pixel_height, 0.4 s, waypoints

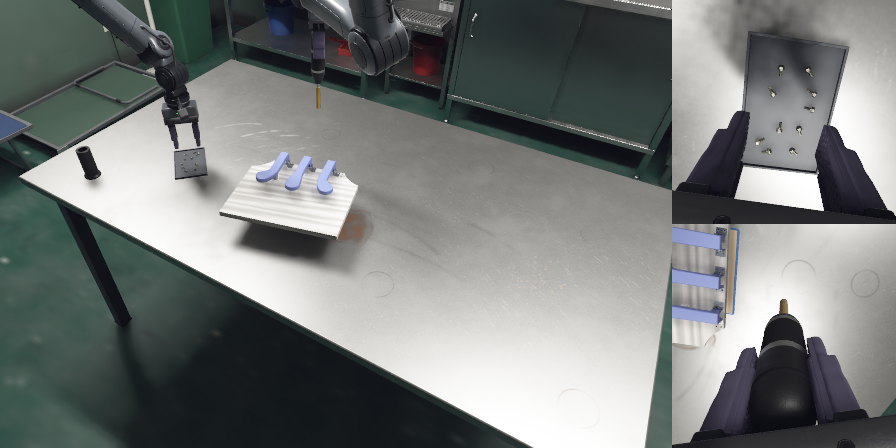R -40 526 1234, 0 100 0, -6 0 100, 36. L -440 818 1245, 1 100 -6, -98 0 -22, 53. Base. Camera 900, 1 68 74, 100 -1 0

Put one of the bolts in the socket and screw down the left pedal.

R318049374500500500464 L189150042499501500474 B500500500
